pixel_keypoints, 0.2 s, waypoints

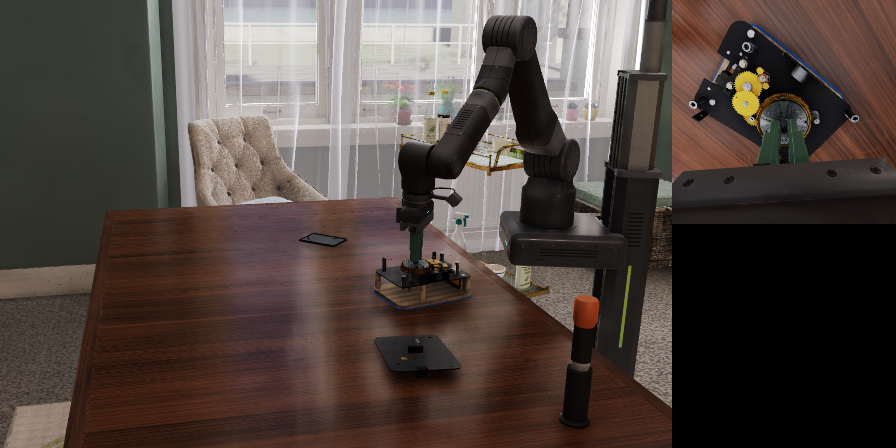R 183 72 1751, 0 95 30, -38 27 -88, 8. Base. Camera 1403, 1 -96 -27

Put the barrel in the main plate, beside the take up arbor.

R580470499579542498577547502 B500500500
